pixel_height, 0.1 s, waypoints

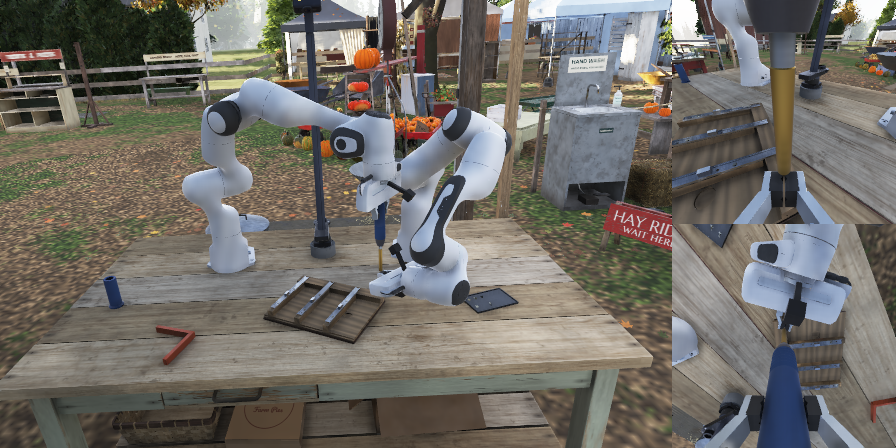R 102 473 1230, 0 100 0, -56 0 -83, 32. L 111 675 1222, -64 18 74, 76 0 65, 2. Camera 798, -2 38 93, 100 5 0

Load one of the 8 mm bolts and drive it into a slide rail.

R378212323500500500468 L383273124500500500498
